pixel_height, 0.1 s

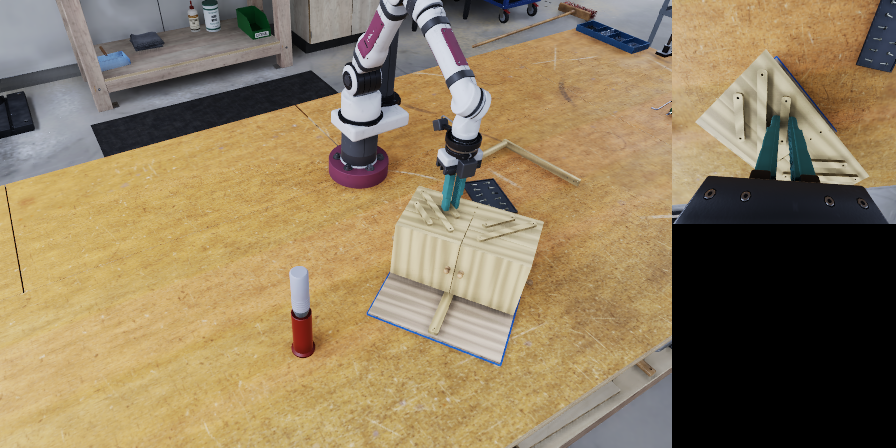R 252 707 852, 0 100 0, 95 -1 31, 11. Camera 880, 1 67 74, 100 -1 0

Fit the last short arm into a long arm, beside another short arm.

R449203172500500500514
